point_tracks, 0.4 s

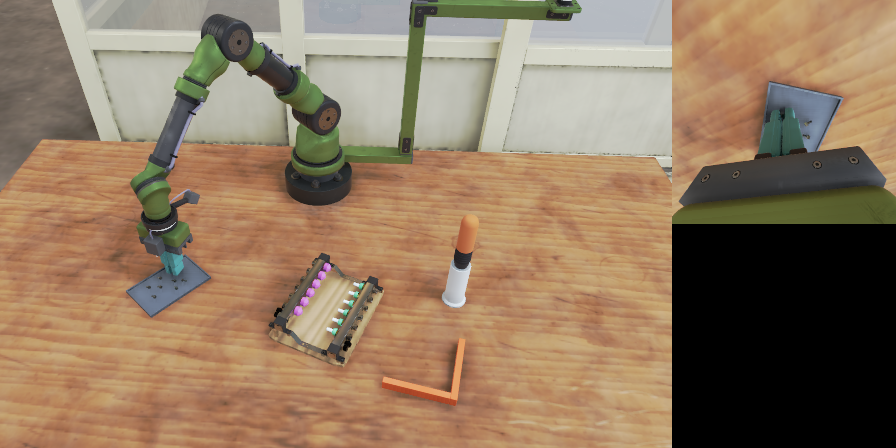R -347 91 1180, 0 74 68, 93 25 -27, 6. Camera 884, 0 -74 -68
0: (161.3, 224.3, 1.098)
1: (168.2, 263.8, 1.183)
2: (178.5, 267.1, 1.176)

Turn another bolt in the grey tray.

0: (161.0, 215.7, 1.087)
1: (170.8, 255.3, 1.174)
2: (175.7, 260.3, 1.163)
